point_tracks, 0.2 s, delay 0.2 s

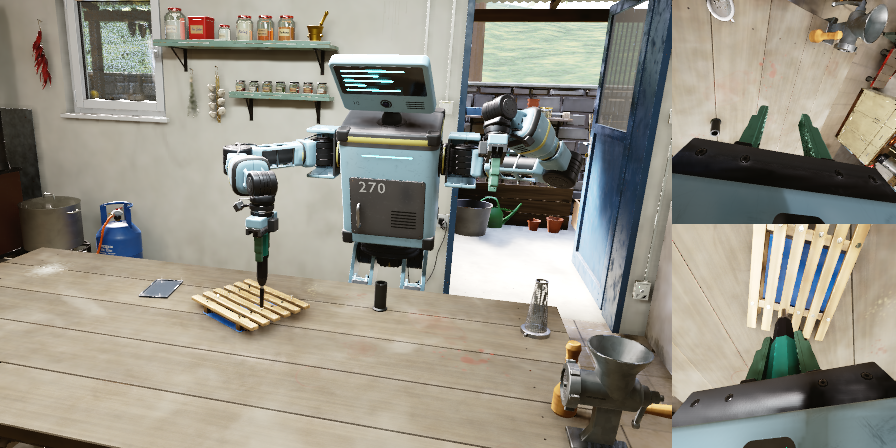R -211 90 1497, -3 97 26, 30 -24 92, 29. L 415 -104 1380, -13 98 -16, -21 -18 -96, 44. Base. Camera 691, 3 -96 -26
0: (260.9, 213.8, 1.465)
1: (257.4, 257.0, 1.474)
2: (264.8, 251.9, 1.519)
10: (495.8, 140.4, 1.399)
11: (493.3, 180.6, 1.349)
12: (491.3, 186.8, 1.411)
base: (0.000, 0.000, 0.000)

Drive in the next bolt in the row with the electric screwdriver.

0: (260.8, 216.6, 1.467)
1: (259.6, 258.2, 1.489)
2: (262.7, 256.1, 1.508)
10: (495.7, 140.3, 1.399)
11: (493.2, 180.6, 1.349)
12: (491.2, 186.7, 1.410)
